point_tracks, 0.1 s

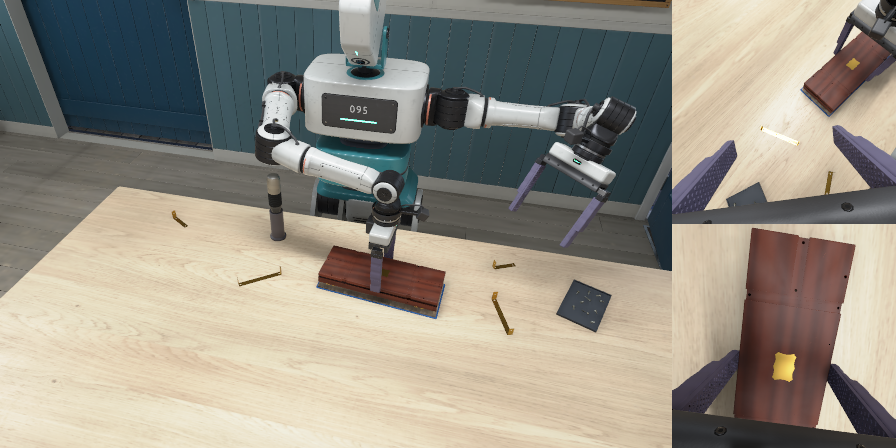R 120 120 1266, 0 79 62, -34 58 -74, 117. L 448 -2 1078, -41 82 39, -56 -57 60, 128. Base. Camera 938, 0 -78 -62
0: (384.0, 233.4, 1.192)
1: (388.2, 252.8, 1.316)
2: (374.0, 287.4, 1.215)
10: (571.5, 175.1, 1.030)
11: (512.5, 204.0, 1.122)
12: (567.5, 242.1, 1.033)
base: (0.000, 0.000, 0.000)

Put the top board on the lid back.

0: (383.5, 234.6, 1.194)
1: (387.2, 255.1, 1.315)
2: (374.0, 287.2, 1.221)
10: (571.4, 175.0, 1.031)
11: (512.5, 203.9, 1.122)
12: (567.5, 242.0, 1.033)
